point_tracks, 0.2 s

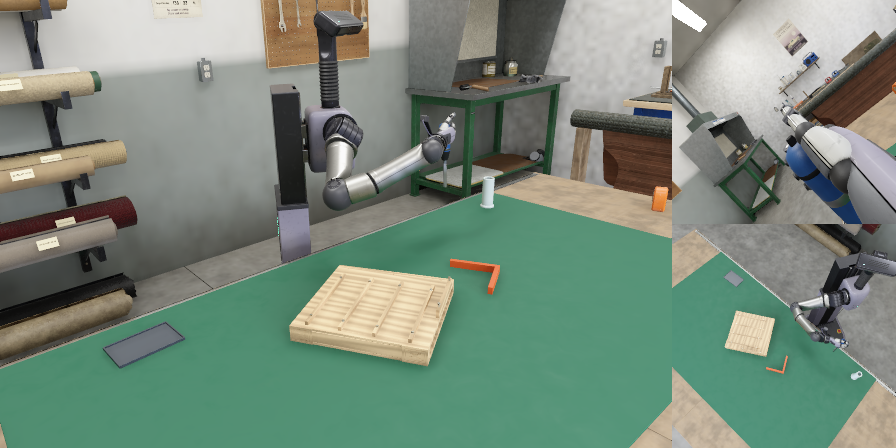R 322 -309 1677, -24 -42 87, 97 -16 19, 0, tips 56 80 67, 19 50 79, 5 46 78, -11 46 76. Base. Camera 654, -4 -93 -37
0: (452.4, 136.5, 1.572)
1: (433.1, 126.4, 1.675)
2: (438.9, 125.6, 1.679)
3: (0.056, 0.080, 0.067)
4: (0.019, 0.050, 0.079)
5: (0.005, 0.046, 0.078)
6: (-0.011, 0.046, 0.076)
base: (0.000, 0.000, 0.000)

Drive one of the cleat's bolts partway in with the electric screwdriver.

0: (452.3, 136.1, 1.572)
1: (433.1, 126.2, 1.675)
2: (438.9, 125.4, 1.679)
3: (0.055, 0.080, 0.068)
4: (0.019, 0.048, 0.077)
5: (0.004, 0.045, 0.075)
6: (-0.010, 0.046, 0.075)
base: (-0.050, -0.028, 0.002)
